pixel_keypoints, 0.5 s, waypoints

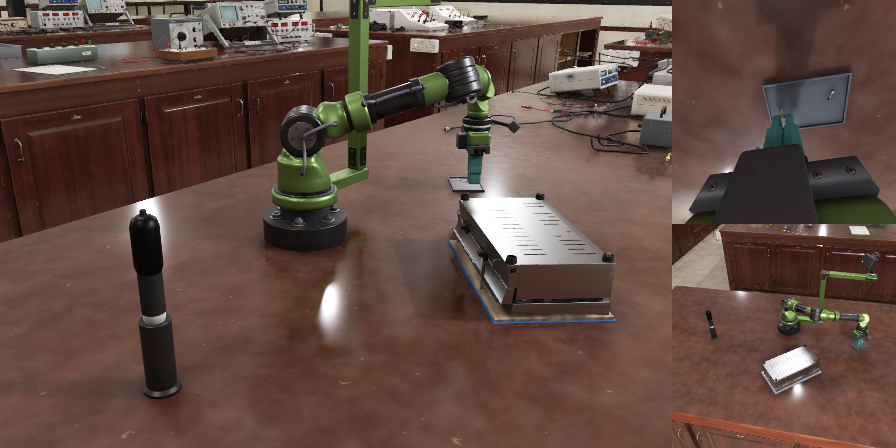R 342 -114 1569, 2 94 35, 1 -35 94, 6. Camera 479, 0 -94 -35

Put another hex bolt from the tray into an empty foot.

R629349430640427421643423416
